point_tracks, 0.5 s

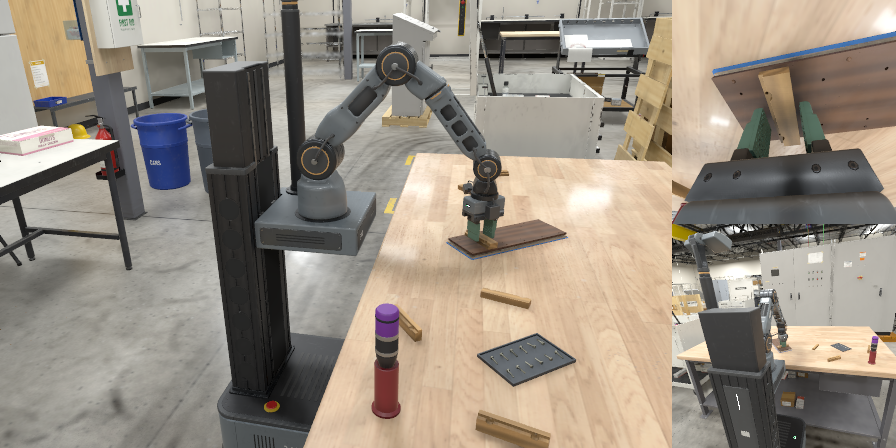R 387 25 1423, 2 92 38, 92 -17 34, 38. Base. Camera 616, -3 -92 -38
0: (483.9, 189.7, 1.377)
1: (471.1, 234.2, 1.413)
2: (489.2, 230.5, 1.433)
base: (0.000, 0.000, 0.000)

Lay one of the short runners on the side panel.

0: (488.4, 187.5, 1.339)
1: (473.1, 233.4, 1.374)
2: (493.3, 228.5, 1.401)
